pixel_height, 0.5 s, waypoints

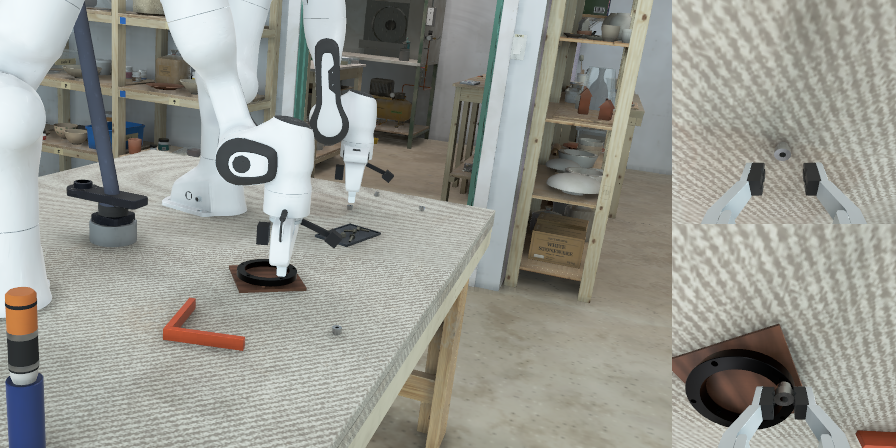R -61 480 1274, 0 100 0, -3 0 -100, 16. L 88 487 1892, -1 100 0, -5 0 -100, 33. Camera 528, 3 29 96, 100 -9 0

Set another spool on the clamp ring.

R282265048500500500496 L349203017500500500495
